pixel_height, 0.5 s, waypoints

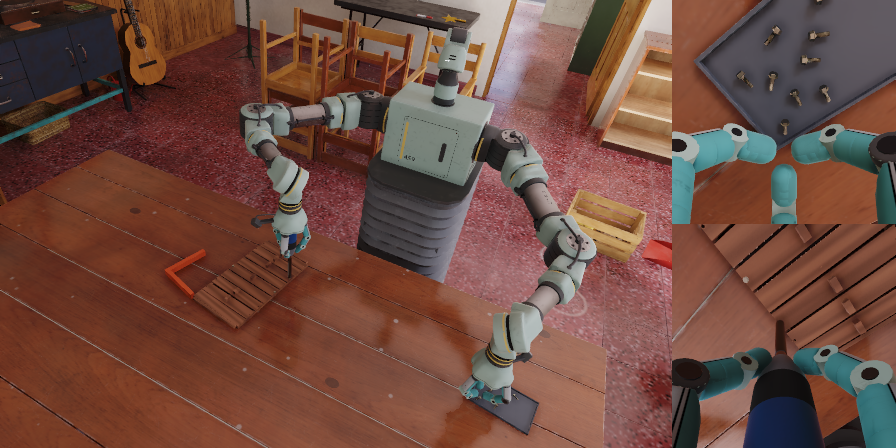R -64 864 918, -1 100 2, 20 -2 98, 21, tips 0 -19 146, 15 8 146, -19 8 146. L 420 965 562, 0 100 0, 76 0 -65, 14, tips 0 15 133, 13 -7 133, -13 -8 132. Base. Camera 997, 5 64 77, 100 -8 0

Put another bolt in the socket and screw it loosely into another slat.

R288249130500500500485t498522488i480489487m528481479 L478392031t500500500i500500500m500500500 B500500500
